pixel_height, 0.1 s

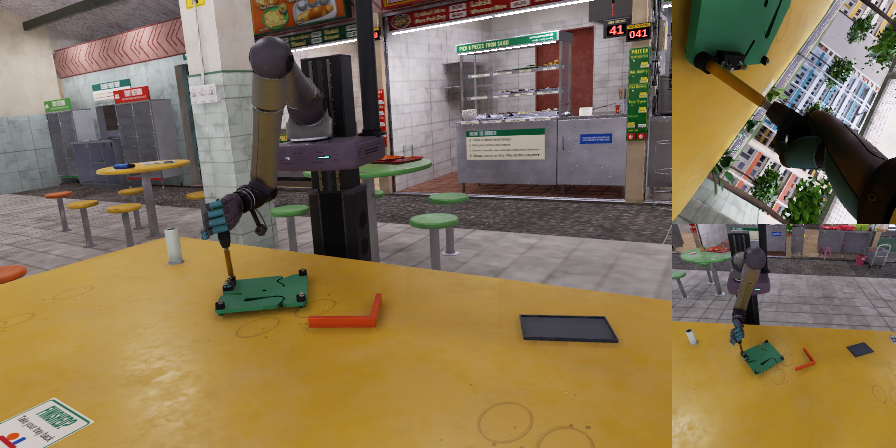R -359 260 1220, -92 16 -36, 38 9 -92, 0, tips 35 64 102, 20 39 67, 5 38 66, -10 35 61, -23 34 56. Base. Camera 421, -2 22 98, 100 8 0

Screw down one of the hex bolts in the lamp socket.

R195229158501500502500t499500500i501506491m501507493r500509492l501508494 B500500500
